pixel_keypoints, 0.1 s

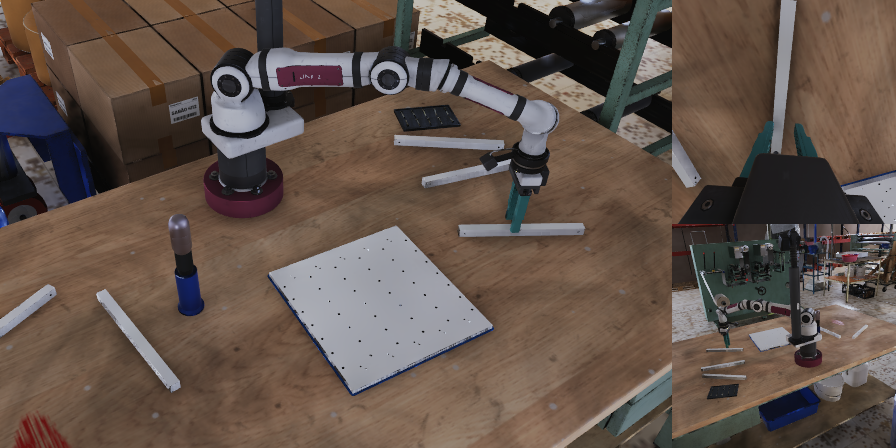R 360 -8 1443, -4 76 65, 6 65 -76, 30. Camera 968, 3 -76 -65

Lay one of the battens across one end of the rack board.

R687425500672483500678508501
